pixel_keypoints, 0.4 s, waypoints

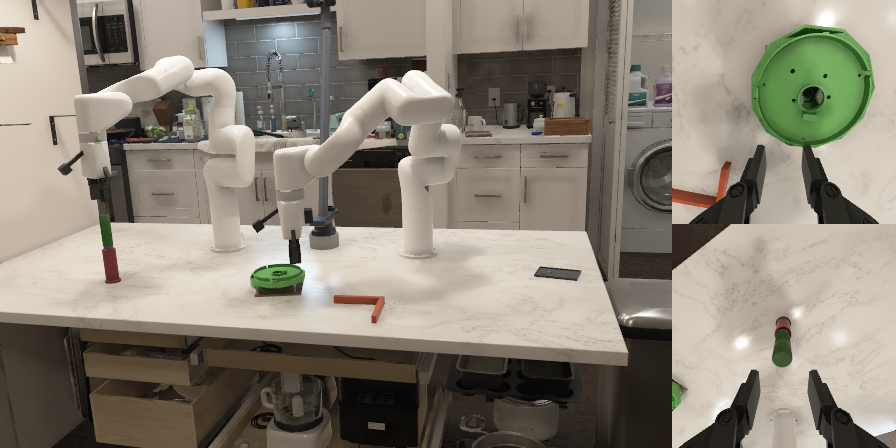R -688 -91 1911, 5 97 23, -71 -13 69, 50. L -112 78 1780, 6 97 24, -8 -23 97, 38. Camera 603, -5 -97 -24

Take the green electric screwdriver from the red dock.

R260391500 L511480469510543467516549471
